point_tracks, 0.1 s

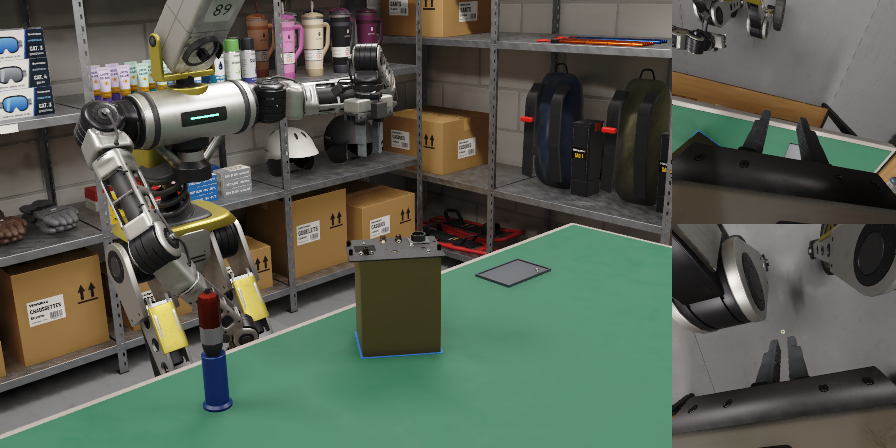R -232 420 1872, -13 88 46, 75 -22 63, 12. L 78 -172 1850, 4 95 30, 75 -22 62, 37. Base. Camera 1420, -4 -95 -30
0: (239.1, 361.9, 1.817)
1: (229.8, 405.3, 1.862)
2: (240.9, 400.4, 1.882)
10: (367.4, 96.4, 1.814)
11: (377.7, 146.5, 1.867)
12: (359.7, 150.6, 1.832)
base: (0.000, 0.000, 0.000)

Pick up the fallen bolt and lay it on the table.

0: (238.9, 364.4, 1.820)
1: (229.1, 407.2, 1.867)
2: (240.3, 402.3, 1.886)
